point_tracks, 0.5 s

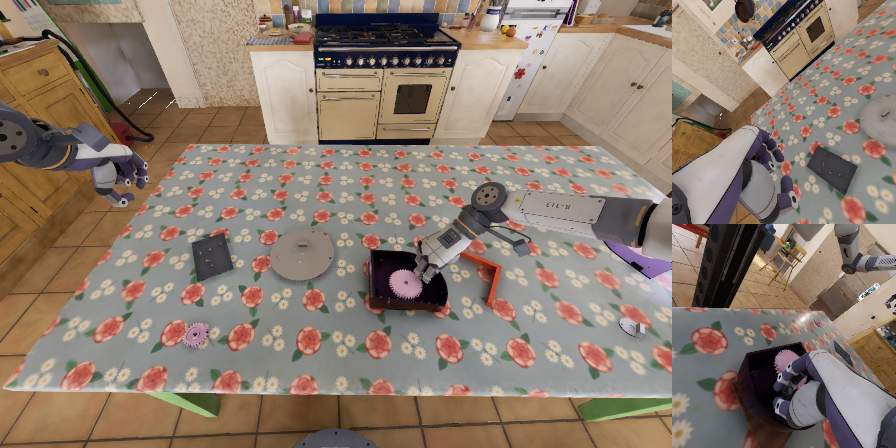R 231 126 642, -10 68 73, -89 28 -37, 5, tips 15 37 124, 24 58 125, 6 56 124, -10 42 61, -21 40 55. L -388 -56 503, -1 69 73, -2 73 -69, 11, tips 17 -29 106, 18 -65 108, 6 -43 74, -10 -40 66, -21 -39 59. Base. Camera 1379, 0 -69 -73
0: (447.9, 243.9, 0.555)
1: (431.7, 271.9, 0.647)
2: (424.1, 275.5, 0.638)
3: (0.015, 0.037, 0.124)
4: (0.024, 0.058, 0.125)
5: (0.006, 0.056, 0.124)
6: (-0.010, 0.042, 0.061)
7: (-0.021, 0.040, 0.055)
10: (94.6, 137.1, 0.416)
11: (131.5, 199.6, 0.492)
12: (140.1, 189.3, 0.513)
13: (0.017, -0.029, 0.106)
14: (0.018, -0.065, 0.108)
15: (0.006, -0.043, 0.074)
16: (-0.010, -0.040, 0.066)
17: (-0.021, -0.039, 0.059)
base: (0.000, 0.000, 0.000)

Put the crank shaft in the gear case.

0: (447.6, 244.9, 0.558)
1: (432.8, 272.2, 0.651)
2: (422.9, 276.8, 0.639)
3: (0.015, 0.032, 0.124)
4: (0.024, 0.063, 0.125)
5: (0.006, 0.062, 0.125)
10: (95.3, 137.0, 0.416)
11: (131.8, 199.5, 0.493)
12: (140.6, 189.1, 0.514)
13: (0.018, -0.028, 0.106)
14: (0.017, -0.065, 0.108)
16: (-0.010, -0.040, 0.065)
